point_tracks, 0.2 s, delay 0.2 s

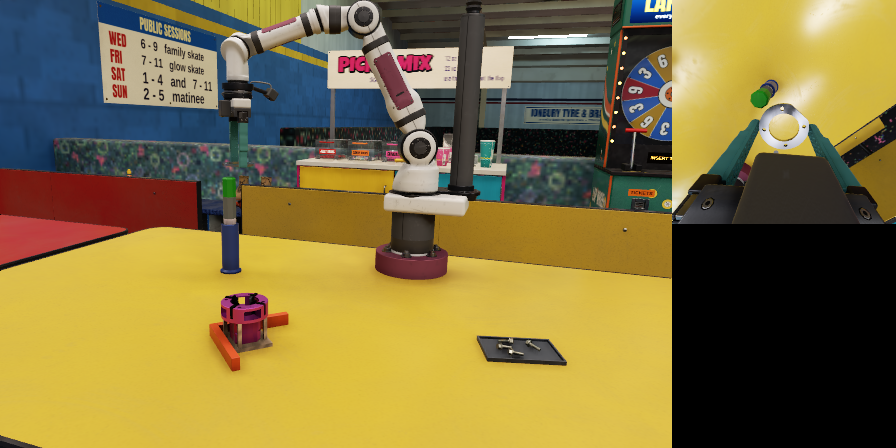R -224 -146 1146, -3 98 21, -42 -21 89, 72. Camera 340, 2 -98 -20
0: (237.0, 106.1, 1.120)
1: (242.6, 161.5, 1.105)
2: (232.9, 157.8, 1.186)

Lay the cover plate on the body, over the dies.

0: (237.5, 95.9, 1.018)
1: (239.5, 156.5, 1.002)
2: (236.9, 153.6, 1.082)
